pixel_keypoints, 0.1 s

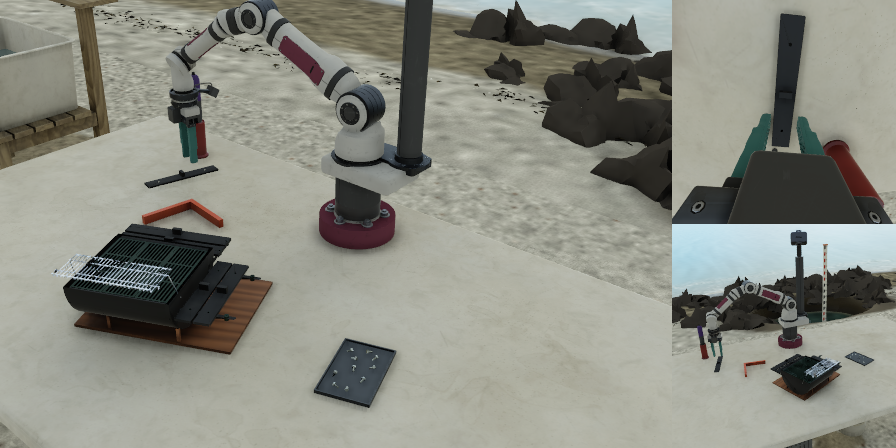R -370 -174 1919, -1 87 49, -58 -40 71, 32. Camera 839, 1 -87 -49

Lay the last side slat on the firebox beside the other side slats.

R343336496352408496343397496
